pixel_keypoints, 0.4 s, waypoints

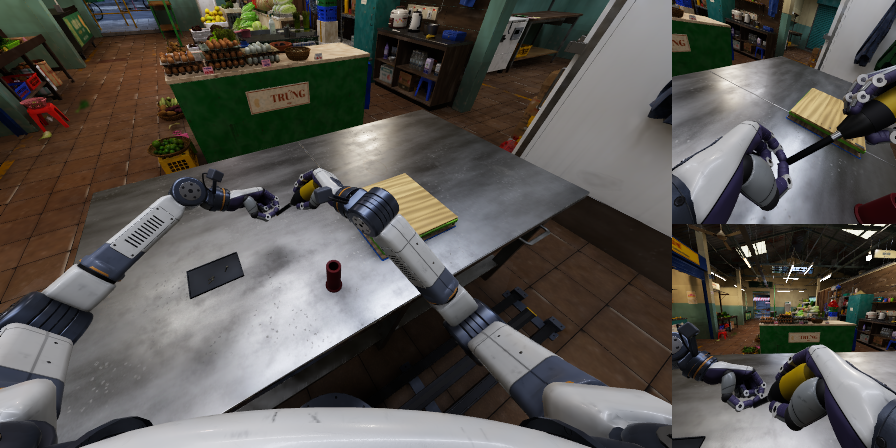R -89 -69 561, -71 28 65, -9 -95 30, 27, tips 15 23 124, 23 64 125, 5 66 125, -10 43 56, -22 42 51. L -171 -23 650, 71 63 32, -29 67 -68, 0, tips 17 -41 106, 19 -54 108, 7 -45 64, -10 -42 57, -22 -41 52. Base. Head 0 48. Camera 600, 0 -67 -74

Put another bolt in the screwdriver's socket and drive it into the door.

R496429502463466507463450498t503530490i498489497m501489496r500500500l501499501 L406446500439491501442484501t501497499i501505498m500500500r500500500l500500500 B500500500
